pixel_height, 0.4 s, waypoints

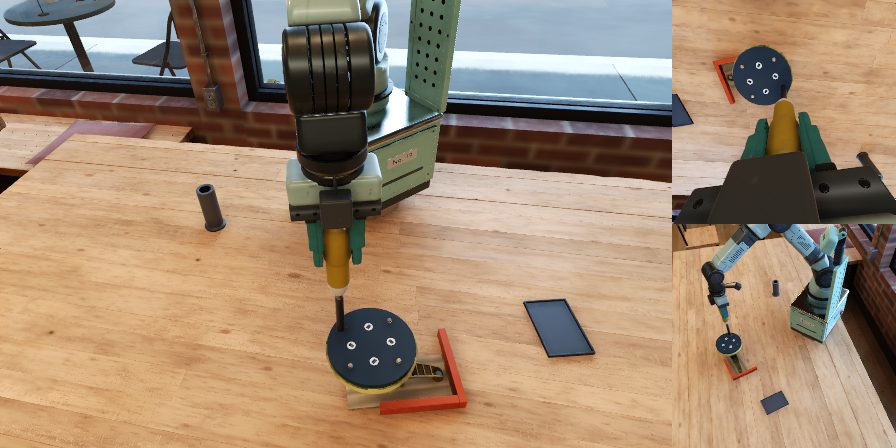R -13 376 367, 0 100 1, -100 0 -7, 35. Camera 667, -3 67 74, 100 4 0

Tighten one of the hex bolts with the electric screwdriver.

R337251287500500500465
